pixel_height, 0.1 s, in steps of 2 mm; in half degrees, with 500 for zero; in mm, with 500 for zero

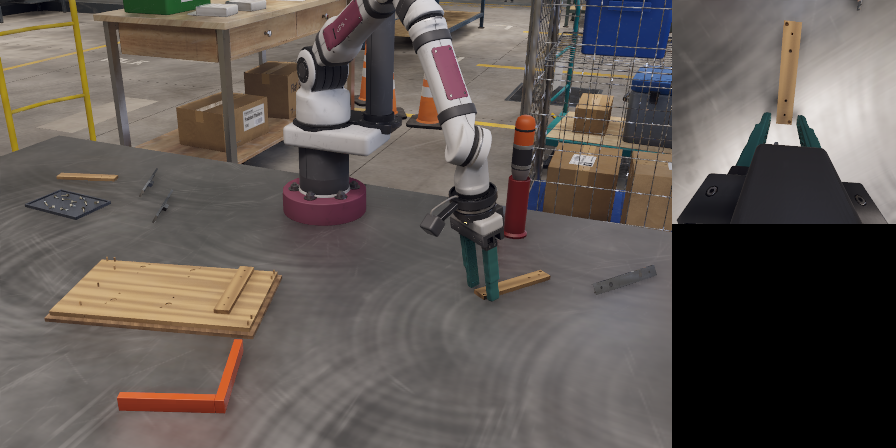R 227 540 957, 18 98 10, 47 0 -88, 38. Camera 1318, 0 41 91, 100 1 0

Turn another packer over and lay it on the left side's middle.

R481286388500500500500
